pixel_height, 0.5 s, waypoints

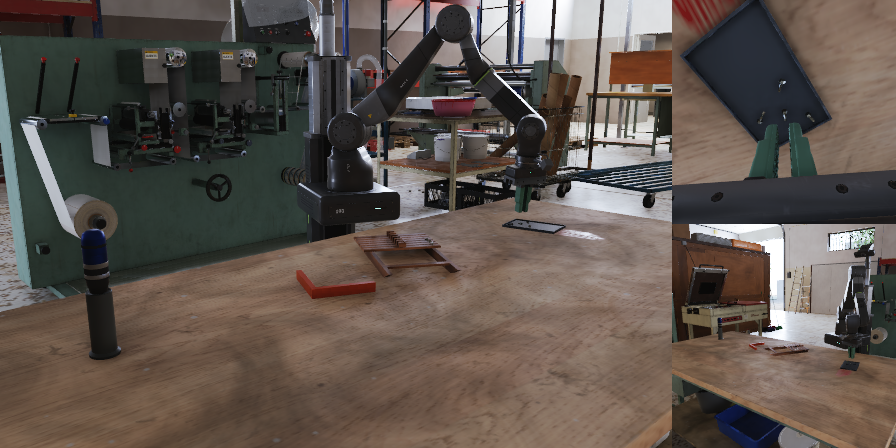R 524 367 1746, -4 100 8, -92 -1 -40, 10. Base. Camera 420, 0 23 97, 100 1 0

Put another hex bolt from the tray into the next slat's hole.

R523219018500502500500
